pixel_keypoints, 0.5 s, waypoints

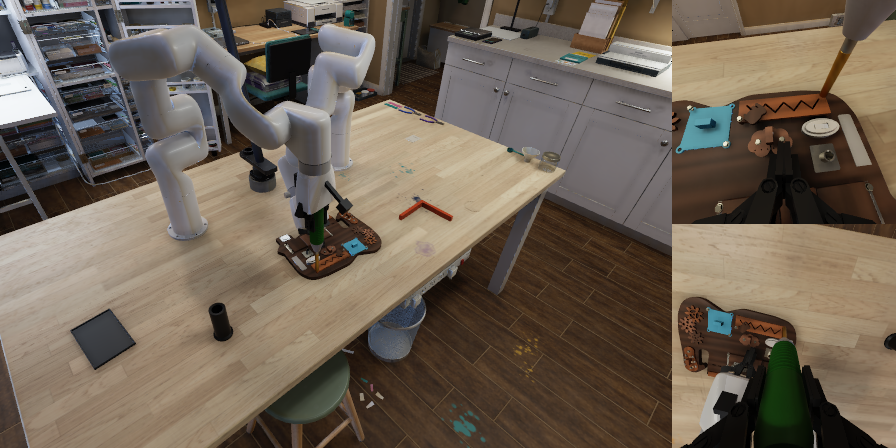R -51 -14 991, -1 78 62, -65 47 -60, 37. L -52 50 1183, 36 93 -11, -87 29 -39, 0. Camera 826, 2 -78 -63

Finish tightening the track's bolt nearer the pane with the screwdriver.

R479427495482484484478489506 L469473505479528506485525506
